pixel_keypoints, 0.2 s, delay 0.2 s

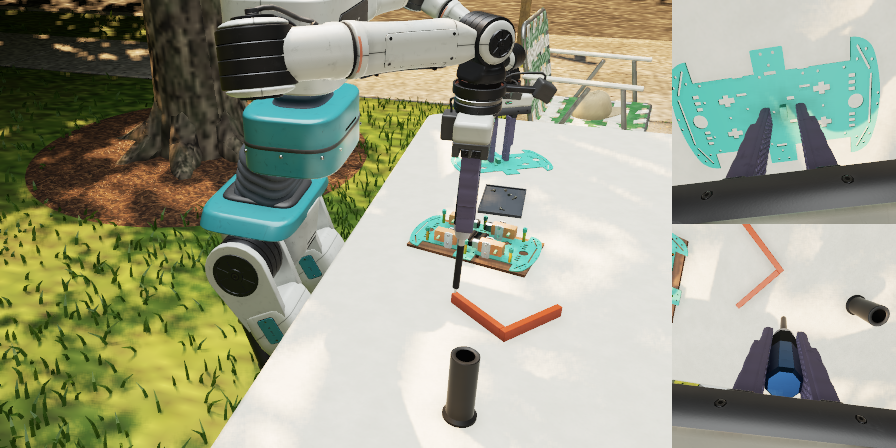R 191 -9 942, 1 88 47, -28 45 -85, 28. L 424 -177 1682, 1 88 47, -98 10 -17, 30. Base. Camera 658, -1 -88 -47

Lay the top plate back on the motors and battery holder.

R636373499630480495626497504 L665335501651402501669400501 B500500500
